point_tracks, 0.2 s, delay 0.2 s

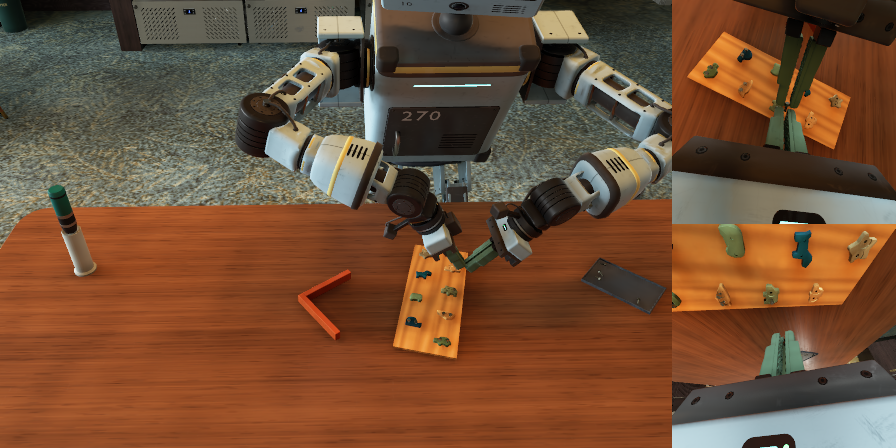R 251 75 1186, 55 64 53, -2 -63 78, 6. L 280 82 1192, -66 60 46, -2 -63 78, 4. Base. Camera 893, 0 -78 -63
0: (429.8, 222.3, 1.122)
1: (458.3, 264.0, 1.176)
2: (455.9, 255.3, 1.196)
10: (517.0, 228.4, 1.137)
11: (469.3, 258.9, 1.202)
12: (471.6, 266.8, 1.183)
base: (0.000, 0.000, 0.000)

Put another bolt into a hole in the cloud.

0: (428.9, 221.9, 1.121)
1: (457.1, 262.5, 1.177)
2: (455.3, 255.9, 1.193)
10: (518.0, 228.4, 1.137)
11: (469.6, 256.8, 1.207)
12: (473.3, 269.0, 1.178)
